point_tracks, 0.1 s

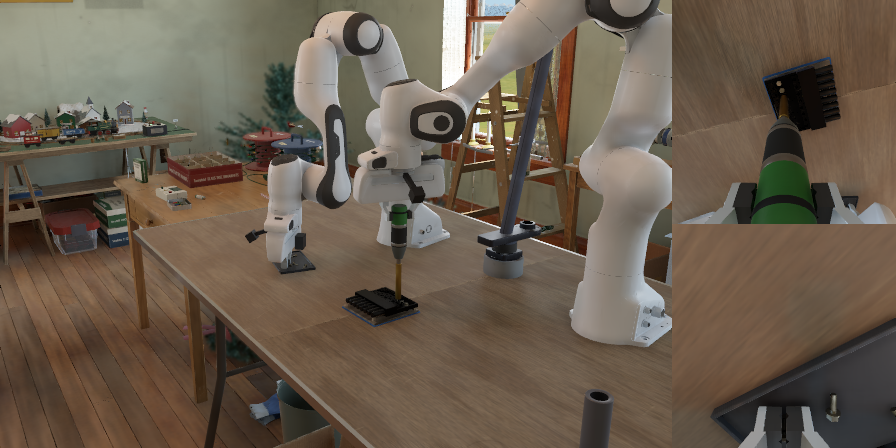R -135 102 1769, -1 95 30, 21 -29 93, 3. L 138 -22 1445, 2 95 30, -96 10 -27, 35. Camera 635, -2 -96 -30
0: (284.2, 218.4, 1.733)
1: (283.4, 262.8, 1.758)
2: (285.8, 259.9, 1.779)
10: (399.1, 158.8, 1.409)
11: (386.6, 214.2, 1.437)
12: (410.1, 211.8, 1.452)

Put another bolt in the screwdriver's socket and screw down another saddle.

0: (284.4, 214.9, 1.728)
1: (283.7, 259.4, 1.754)
2: (285.9, 256.9, 1.773)
10: (399.2, 160.6, 1.410)
11: (394.1, 215.1, 1.443)
12: (402.6, 214.3, 1.449)
